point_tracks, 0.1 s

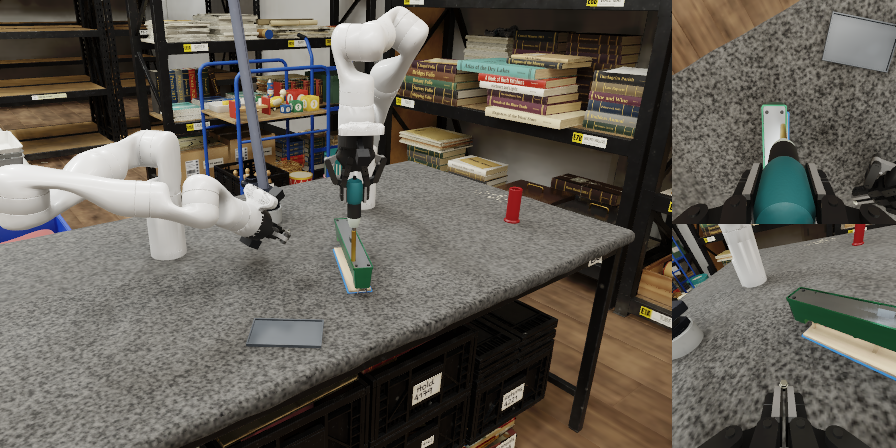R -132 24 1359, 43 22 87, 76 42 -49, 2. L 40 -70 1206, -1 93 37, -99 5 -14, 36. Camera 628, 1 -93 -37
0: (253.6, 222.0, 1.254)
1: (278.0, 231.0, 1.364)
2: (284.4, 234.9, 1.353)
10: (354.8, 136.2, 1.161)
11: (340.7, 191.1, 1.202)
12: (366.3, 190.1, 1.210)

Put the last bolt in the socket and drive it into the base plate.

0: (253.6, 222.0, 1.254)
1: (278.1, 231.1, 1.364)
2: (284.3, 234.8, 1.354)
10: (354.7, 138.6, 1.163)
11: (342.8, 193.3, 1.205)
12: (364.1, 192.4, 1.211)
